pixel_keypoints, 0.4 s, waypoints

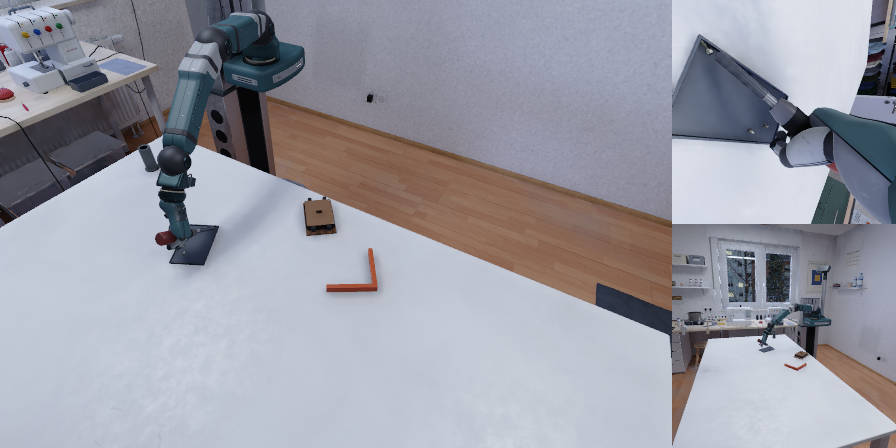R -460 62 962, -64 67 38, 63 74 -25, 0, tips 35 65 102, 20 40 65, 6 40 64. Base. Camera 780, 2 -70 -71

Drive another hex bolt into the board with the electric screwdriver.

R352478493327522484331530483t500501500i501509494m500505496 B500500500
